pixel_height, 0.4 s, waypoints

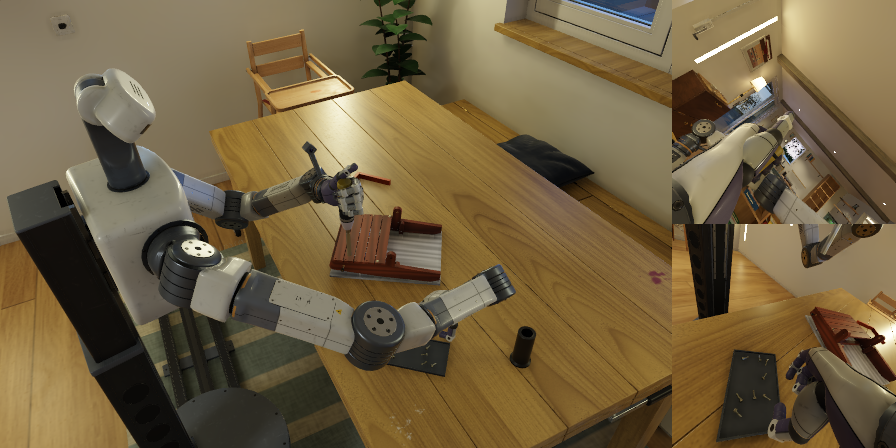R 163 980 777, -15 98 -15, -72 0 70, 22, tips 17 21 107, 17 73 107, 7 43 74, -10 40 66, -21 39 59. L -44 622 840, -22 -25 -94, -95 27 15, 0, tips 68 -94 80, 22 -49 87, 5 -45 83, -11 -42 79, -29 -46 75. Base. Camera 1037, -4 63 78, 100 7 0

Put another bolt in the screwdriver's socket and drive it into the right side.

R430338033500501500478t502519493i503482493m500500497r500500497l500501497 L335200415501500500500t497499500i500501496m500500496r500500497l500500499 B500500500
